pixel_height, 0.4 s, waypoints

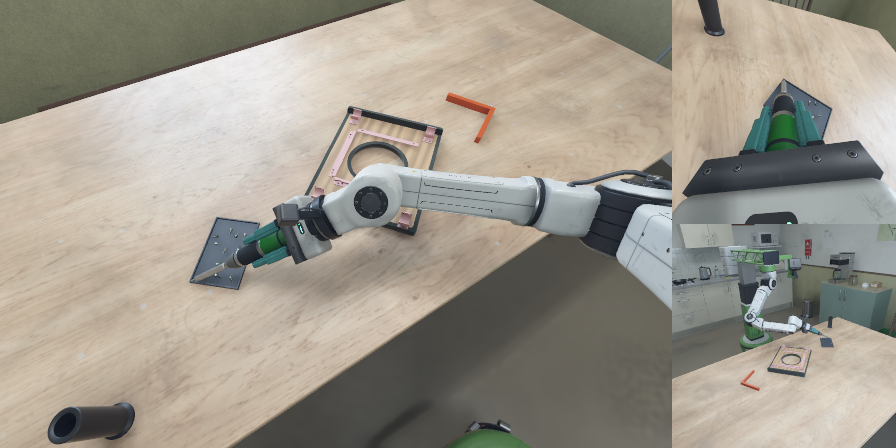R -133 461 223, -84 53 -13, -39 -42 82, 31. Base. Head -31 59. Camera 550, 0 86 51, 100 0 0

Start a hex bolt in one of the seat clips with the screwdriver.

R256250089447531492470 B500500500
